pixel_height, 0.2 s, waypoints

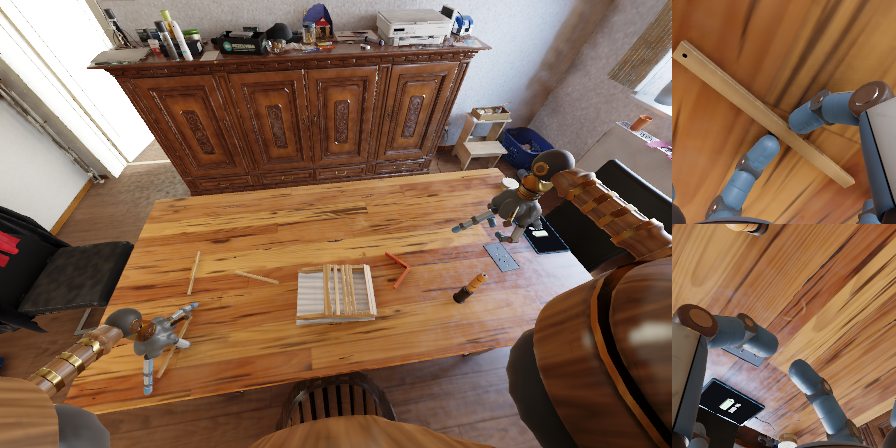R 555 668 491, 0 100 0, -6 0 100, 21, tips 0 -21 163, 146 0 158, 0 20 163, -146 0 158. L -604 985 191, 0 100 0, 98 0 -17, 20, tips 0 20 163, 146 0 157, 0 -20 163, -146 0 157. Base. Camera 987, 0 79 61, 100 0 0

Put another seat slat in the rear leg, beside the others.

R493230318500500500499t500500500i498500501m500500500r500500500 L175343002500501500491t500495500i500500501m500504500r499500500 B500500500
